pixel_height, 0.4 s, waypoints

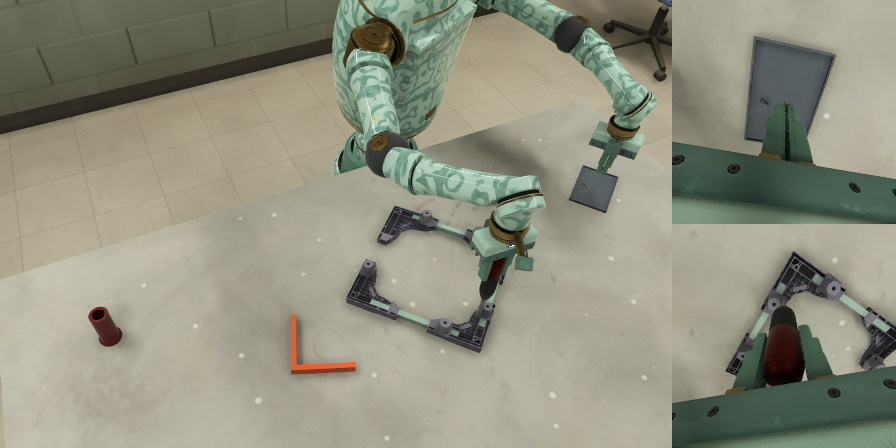R 310 908 674, 0 100 0, -93 0 -36, 32. L 695 1021 1089, 0 100 0, 86 0 -52, 2. Base. Camera 1086, 0 75 66, 100 0 0

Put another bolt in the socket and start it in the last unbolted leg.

R460284168518500453468 L602168065500500500498 B500500500
